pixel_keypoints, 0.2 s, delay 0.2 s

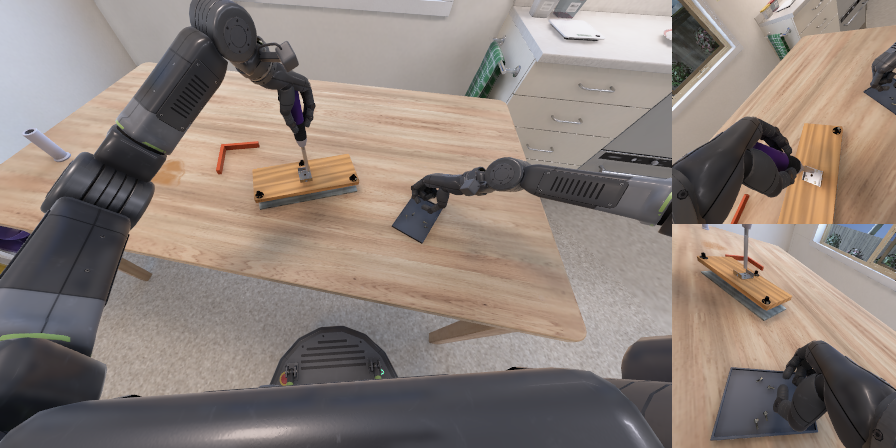R 240 -50 650, -28 63 72, -54 -73 43, 2, tips 17 35 106, 18 59 107, 6 43 74, -10 40 66, -22 39 60. L -84 -235 532, 4 60 80, -57 68 -47, 21, tips 15 -28 123, 23 -62 124, 6 -67 124, -11 -43 57, -22 -42 51. Base. Head -3 53. Camera 557, 0 -53 -85

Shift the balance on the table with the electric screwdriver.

R608423500583474503580471497t500500500i500500500m500500500r500500499l500500500 L465269513465358520473351506t495480493i500504499m500512495r500500499l500500500 B500500500
